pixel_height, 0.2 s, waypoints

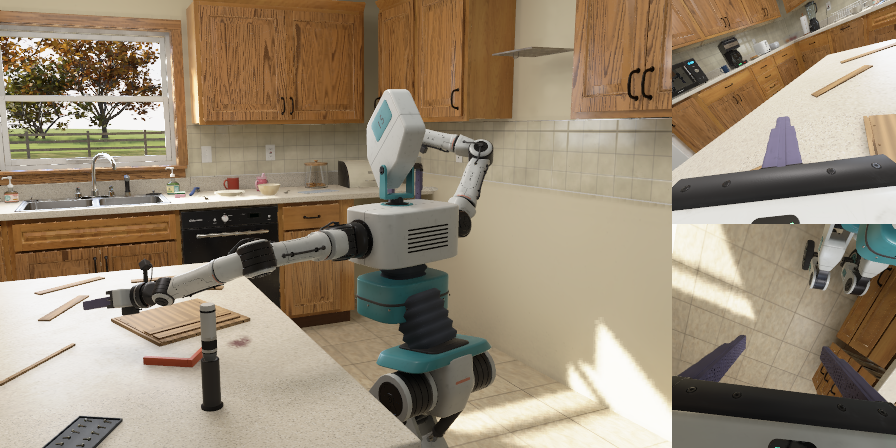R 262 283 2284, 0 100 0, -80 0 -60, 128. L -698 487 1618, -93 23 30, 35 23 91, 0. Base. Camera 594, 0 16 99, 100 1 0

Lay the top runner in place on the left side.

R404199312 L084306104505488497500 B500500500
